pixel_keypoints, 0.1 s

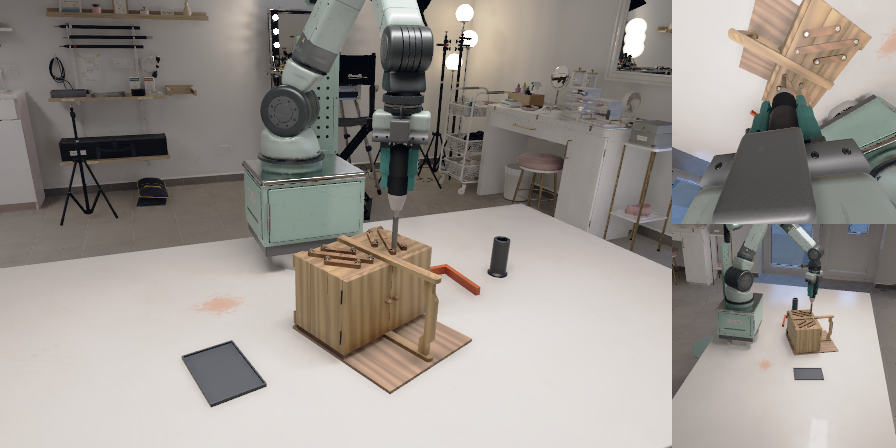R 111 -76 903, -2 94 35, -98 -8 17, 35. Camera 549, 2 -94 -35

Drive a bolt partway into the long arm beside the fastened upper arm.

R564336502565437506554436499
